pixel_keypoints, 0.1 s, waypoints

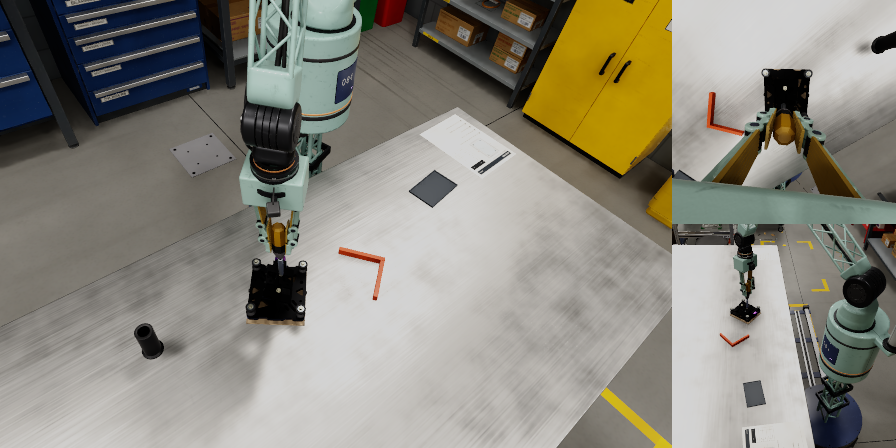R -129 41 1007, -7 62 78, -99 -13 1, 32. Base. Camera 1011, 9 -64 -76

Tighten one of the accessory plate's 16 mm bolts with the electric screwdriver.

R442476504447527504438525503 B500501500
